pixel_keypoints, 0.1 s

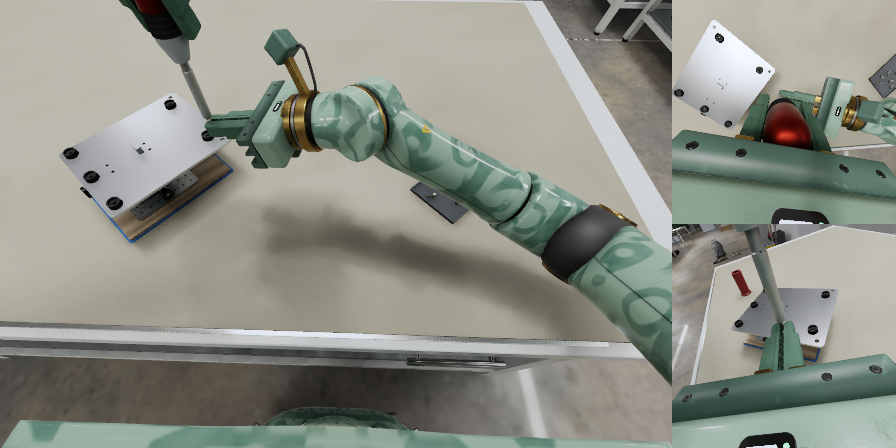R -160 -134 426, -92 -9 38, 28 -83 49, 3. L -170 -207 316, 8 26 96, 96 25 -15, 36. Base. Camera 454, 0 -51 -86

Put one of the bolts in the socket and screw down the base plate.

R459348499380358501385345495 L226072494340194510322192487 B500500500
